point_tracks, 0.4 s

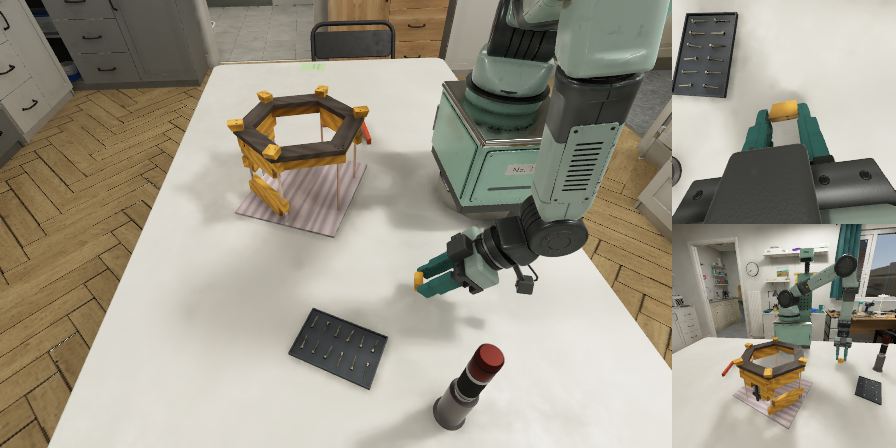R 165 103 631, -63 47 62, 17 -70 70, 31. Camera 584, -1 -70 -72
0: (485.2, 252.4, 0.557)
1: (426.0, 291.6, 0.613)
2: (425.7, 268.7, 0.649)

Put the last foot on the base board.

0: (462.9, 206.6, 0.537)
1: (419.0, 258.5, 0.603)
2: (417.4, 250.0, 0.618)
